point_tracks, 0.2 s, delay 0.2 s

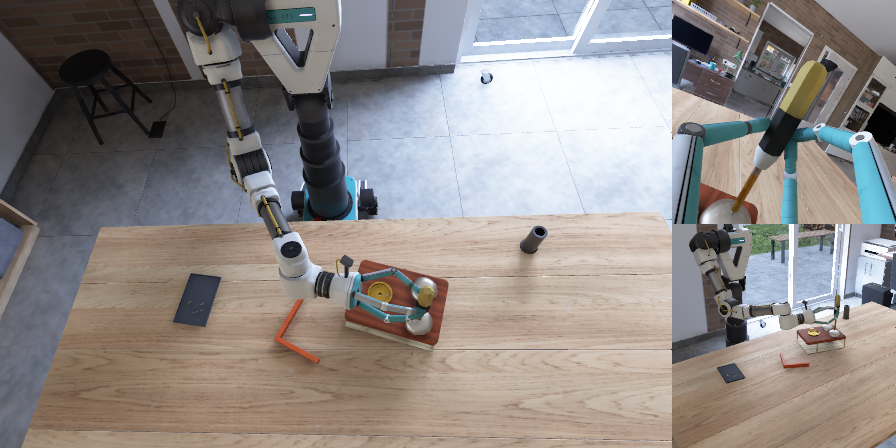R 184 175 833, 94 17 -28, -28 87 -41, 19, tips 0 -23 198, 4 11 195, -3 11 195. Base. Camera 1808, -9 -49 -86
0: (367.1, 293.1, 0.868)
1: (423.2, 296.8, 0.841)
2: (419.9, 314.1, 0.825)
3: (0.000, -0.023, 0.198)
4: (0.004, 0.011, 0.195)
5: (-0.003, 0.011, 0.195)
base: (0.000, 0.000, 0.000)

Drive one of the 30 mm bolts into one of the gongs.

0: (366.7, 292.5, 0.867)
1: (423.0, 295.9, 0.841)
2: (419.5, 313.6, 0.825)
3: (0.000, 0.009, 0.186)
4: (-0.017, -0.009, 0.182)
5: (0.016, -0.010, 0.183)
